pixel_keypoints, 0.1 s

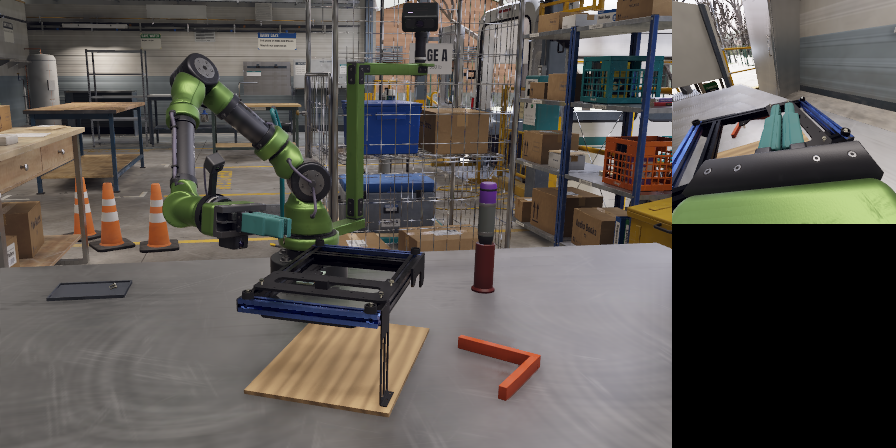R -84 5 959, 79 14 -59, -60 7 -79, 6. Camera 431, 0 -97 -22

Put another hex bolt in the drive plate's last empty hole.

R387506508442521498432524504
